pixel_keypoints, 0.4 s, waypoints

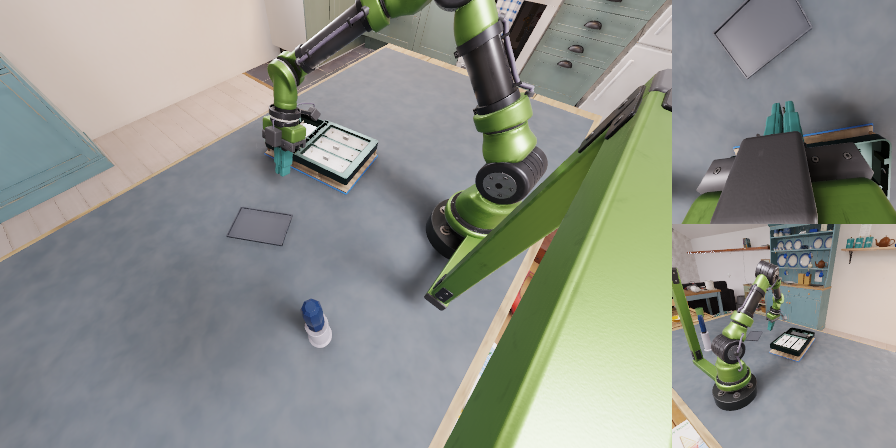R -138 -143 624, -18 73 66, -82 -48 31, 6. Camera 533, 0 -55 -84

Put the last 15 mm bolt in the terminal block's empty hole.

R463289626460358615456354612
